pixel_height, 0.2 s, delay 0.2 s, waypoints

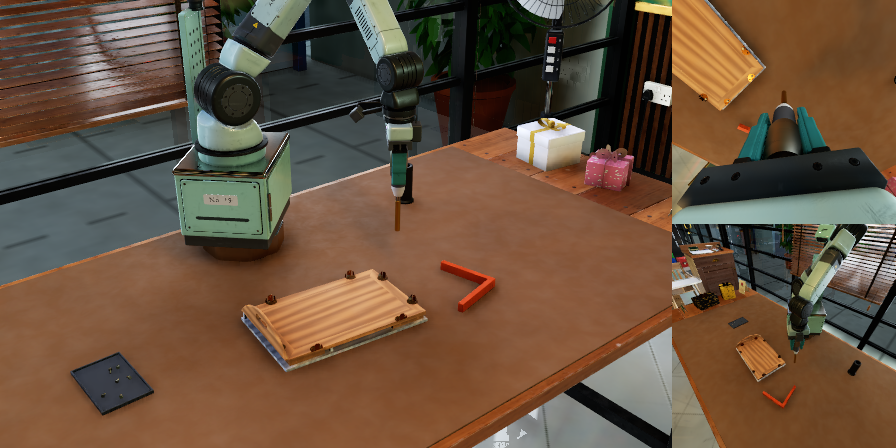R 118 647 1520, 0 100 1, 0 -1 100, 37. Camera 875, -1 45 89, 100 2 0

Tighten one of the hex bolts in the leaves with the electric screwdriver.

R383195217499535500463
